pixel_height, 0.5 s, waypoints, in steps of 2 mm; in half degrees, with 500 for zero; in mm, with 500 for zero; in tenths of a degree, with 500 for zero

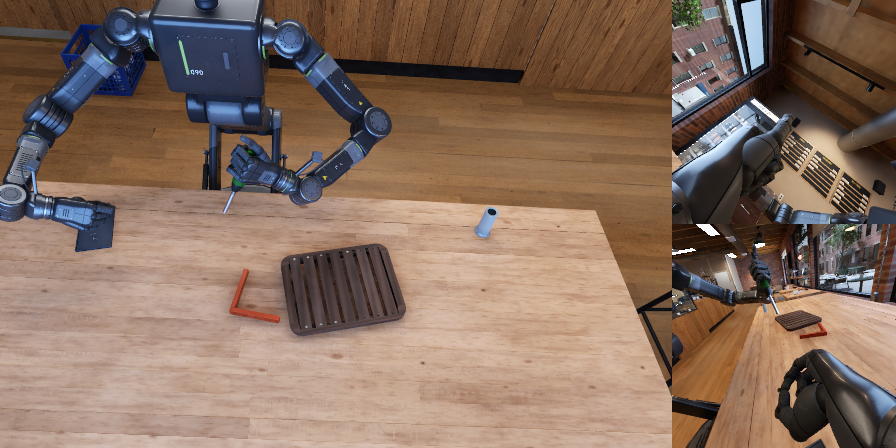R -556 998 796, 41 66 63, 88 -11 -46, 0, tips 18 42 106, 20 54 108, 6 45 63, -10 43 56, -22 42 51. L -207 782 840, -74 -30 60, 40 52 75, 0, tips 65 -95 79, 22 -35 69, 5 -32 66, -11 -28 60, -28 -39 73. Base. Camera 1881, 4 79 61, 100 -6 0

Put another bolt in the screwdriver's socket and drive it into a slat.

R119206455535533488500t500506497i501495497m500500500r500500500l500500500 L169118567483526494500t499499500i500498494m500496493r499498496l500500497 B500500500
